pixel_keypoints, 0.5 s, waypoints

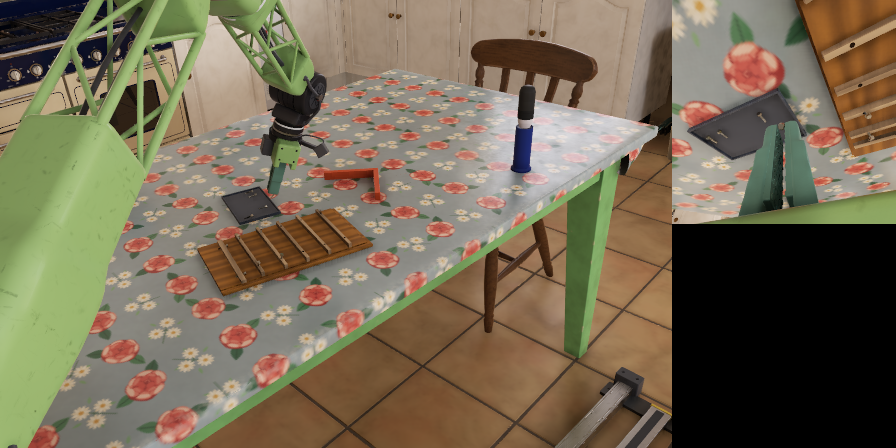R -140 -66 1297, -26 85 45, 21 51 -83, 6. Base. Camera 633, -7 -86 -50

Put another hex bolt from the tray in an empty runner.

R435392459450459473450467477 B500500500
